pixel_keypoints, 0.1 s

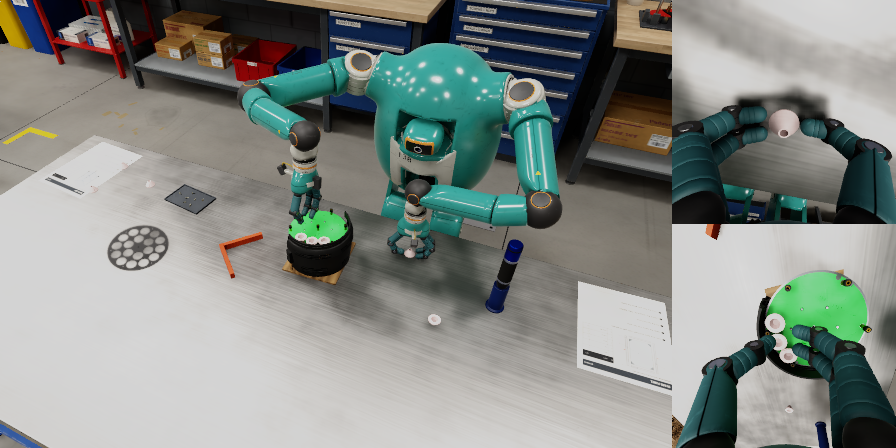R -84 -22 1254, -5 79 61, 51 -50 70, 18, tips 0 -18 145, 12 17 147, -12 17 146. L 219 91 1399, 0 74 67, -99 -10 12, 32, tips 0 25 129, 12 -25 130, -12 -24 130. Base. Camera 1007, -1 -74 -67

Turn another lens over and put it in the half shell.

R468429500463492498472480502t500500500i500500500 L576501501561543502582547501t500500501i500501501m500499500 B500500500
